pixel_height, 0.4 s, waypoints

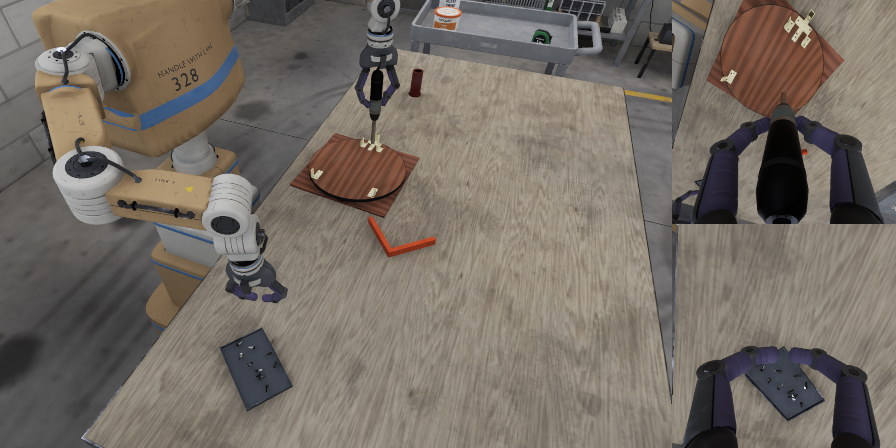R -151 748 512, 2 99 14, 99 -1 -13, 9, tips 0 -13 130, 0 13 130. L 108 568 1000, 1 100 -3, 97 -1 23, 24, tips 0 20 146, 0 -21 146. Base. Camera 824, 1 71 70, 100 -1 0

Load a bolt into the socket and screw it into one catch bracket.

R260299076500500500501t500501500i500500500 L375100257500500500486t500476489i500536482 B501425501
